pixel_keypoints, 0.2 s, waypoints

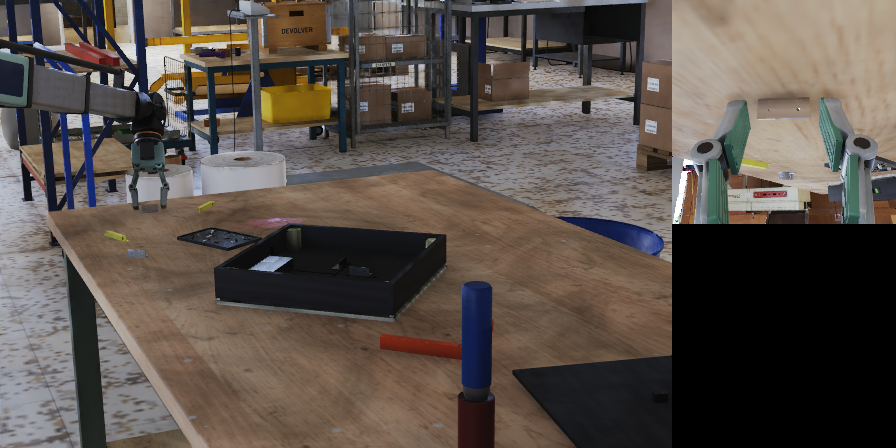R -418 -49 2513, 8 95 -31, 99 -5 11, 49. Base. Camera 583, -2 -97 -25

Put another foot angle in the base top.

R313388495298466500329464499
